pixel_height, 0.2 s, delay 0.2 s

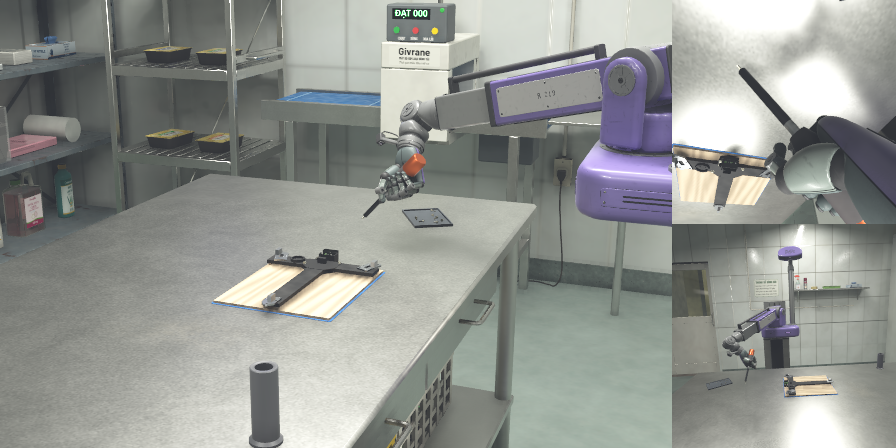R 100 523 2009, -60 17 -78, 37 92 -8, 0, tips 36 65 102, 19 31 73, 6 29 74, -8 25 71, -21 27 69. Base. Camera 652, 0 28 96, 100 1 0

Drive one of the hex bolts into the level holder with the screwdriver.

R351193147492516485500t498500500i500499491m499500498r499503483l503500484 B500500500
